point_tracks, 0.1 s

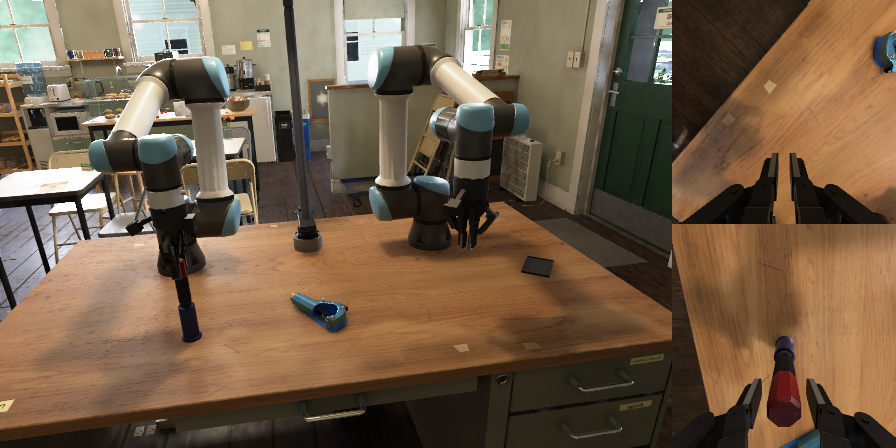R -364 95 1063, 4 93 36, -7 -36 93, 48. L 302 32 1054, 4 93 36, -78 -19 59, 12. Camera 659, -4 -93 -37
0: (168.8, 215.6, 1.019)
1: (173.7, 270.9, 1.031)
2: (181.2, 258.0, 1.094)
10: (469.7, 186.7, 1.011)
11: (459.9, 235.6, 1.063)
12: (473.2, 238.4, 1.044)

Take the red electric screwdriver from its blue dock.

0: (168.5, 216.5, 1.020)
1: (173.4, 271.7, 1.032)
2: (180.9, 258.8, 1.095)
